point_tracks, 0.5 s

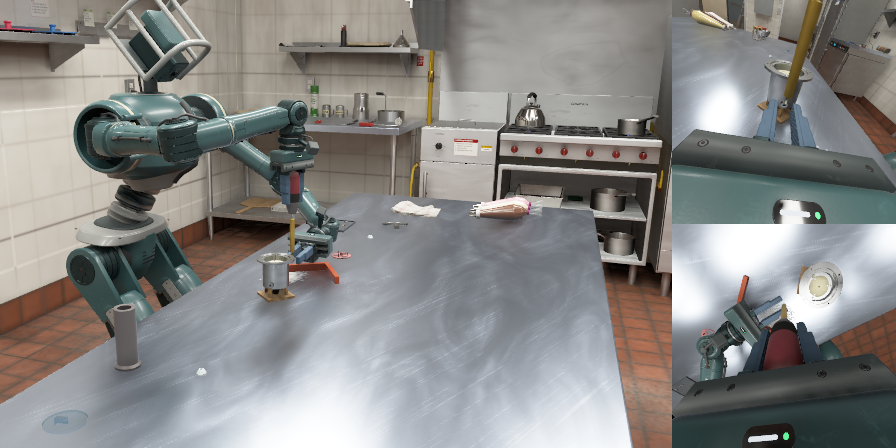R -107 -63 1641, -1 97 23, -62 17 -76, 35. L -106 87 1686, -39 34 -86, -92 -11 38, 19. Base. Camera 553, 1 -97 -24
0: (291.2, 148.7, 1.613)
1: (298.9, 195.8, 1.662)
2: (283.7, 199.0, 1.620)
10: (313.2, 240.2, 1.789)
11: (286.5, 256.2, 1.694)
12: (300.2, 258.2, 1.679)
base: (0.000, 0.000, 0.000)

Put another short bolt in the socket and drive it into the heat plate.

0: (275.2, 138.7, 1.553)
1: (278.5, 188.4, 1.592)
2: (272.7, 189.8, 1.577)
10: (309.6, 238.3, 1.769)
11: (277.5, 256.4, 1.681)
12: (301.6, 259.8, 1.656)
